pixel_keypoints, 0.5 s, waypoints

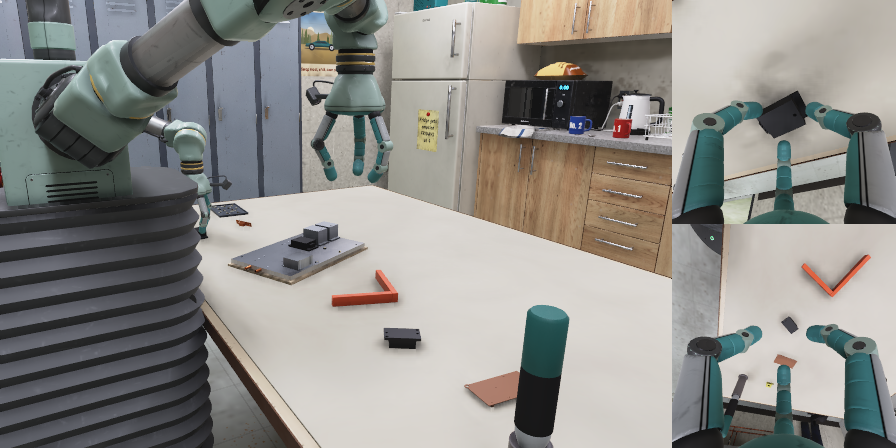R 29 -85 808, 0 96 27, 95 -8 31, 58, tips 0 -37 147, 32 19 147, -32 19 146. L -390 5 1404, -1 96 27, 64 21 -74, 57, tips 0 37 146, 31 -18 146, -32 -18 146. Base. Camera 421, 1 -96 -27

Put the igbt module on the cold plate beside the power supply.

R518304500495421501538417499t500501500i500500500m499500500 L357446502367514500355504504t500500500i500500500m500500500 B500500500
